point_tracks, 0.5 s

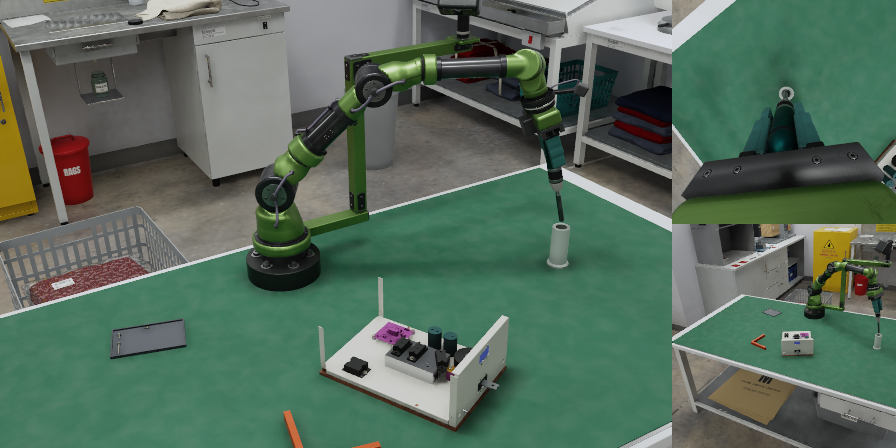R 467 -142 1628, 38 81 45, 10 45 -89, 30. Camera 905, -4 -89 -46
0: (539.3, 107.3, 1.574)
1: (549.7, 152.4, 1.650)
2: (558.1, 161.0, 1.606)

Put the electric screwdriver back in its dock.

0: (551.3, 124.5, 1.592)
1: (558.5, 172.8, 1.656)
2: (561.9, 176.5, 1.638)
